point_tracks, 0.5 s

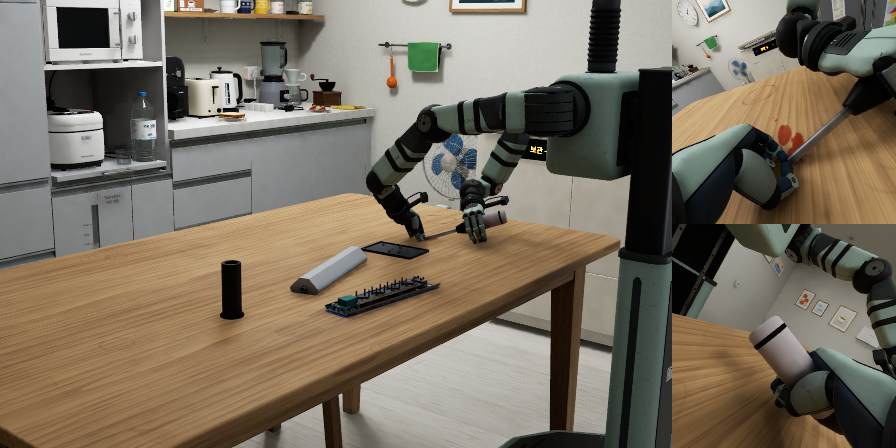R 386 40 2260, 16 92 -36, -36 -29 -89, 0, tips 13 41 100, 18 43 103, 4 30 97, -10 36 99. L 237 48 2325, 44 89 11, -19 22 -96, 0, tips 14 -34 89, 16 -46 91, 6 -37 55, -9 -36 49. Base. Camera 1326, 1 -97 -23
0: (472.1, 196.6, 2.303)
1: (482.7, 239.1, 2.268)
2: (481.1, 237.0, 2.251)
3: (0.013, 0.041, 0.100)
4: (0.018, 0.043, 0.103)
5: (0.004, 0.030, 0.097)
6: (-0.010, 0.036, 0.099)
10: (403.4, 201.2, 2.311)
11: (422.1, 241.7, 2.315)
12: (422.8, 240.0, 2.334)
13: (0.014, -0.034, 0.089)
14: (0.016, -0.046, 0.091)
15: (0.006, -0.037, 0.055)
16: (-0.009, -0.036, 0.049)
base: (0.000, 0.000, 0.000)

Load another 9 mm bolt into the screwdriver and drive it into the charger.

0: (473.1, 196.7, 2.302)
1: (484.0, 239.1, 2.267)
2: (482.5, 237.0, 2.249)
3: (0.022, 0.064, 0.086)
4: (0.016, 0.020, 0.087)
5: (0.004, 0.028, 0.096)
6: (-0.009, 0.035, 0.098)
10: (404.9, 202.2, 2.311)
11: (423.8, 242.6, 2.315)
12: (424.5, 240.8, 2.334)
13: (0.014, -0.030, 0.090)
14: (0.015, -0.049, 0.092)
16: (-0.009, -0.035, 0.048)
